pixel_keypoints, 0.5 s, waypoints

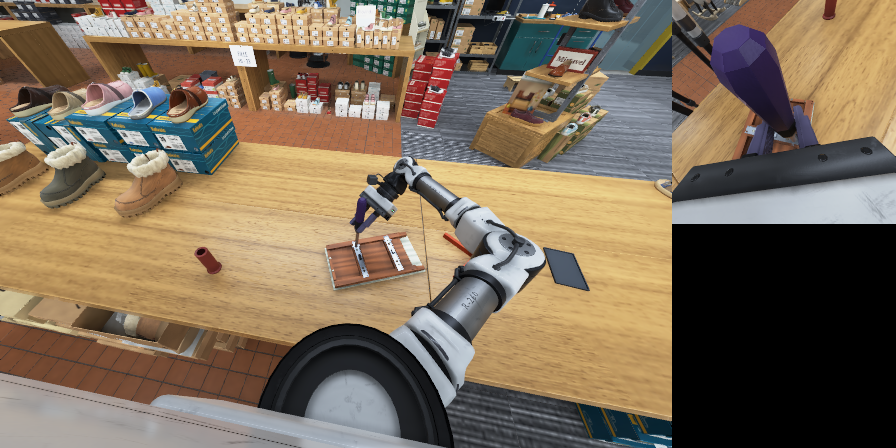R 68 4 711, -65 74 19, -56 -63 53, 27. Base. Head 9 50. Camera 697, 0 -64 -77

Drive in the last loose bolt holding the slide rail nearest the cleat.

R546460504522505515519499495 B500500500
